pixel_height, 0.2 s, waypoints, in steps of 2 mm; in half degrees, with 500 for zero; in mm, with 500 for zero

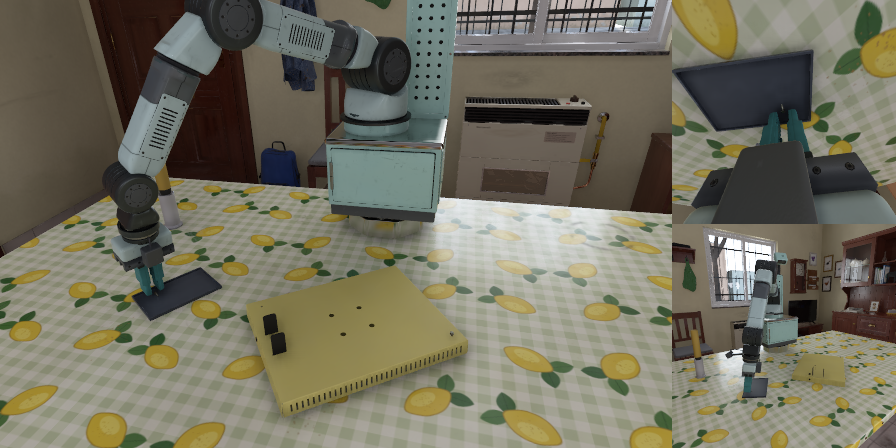R -385 499 717, -11 99 11, -71 0 -71, 14. Camera 1282, -2 46 89, 100 4 0

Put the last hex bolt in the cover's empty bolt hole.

R151285389
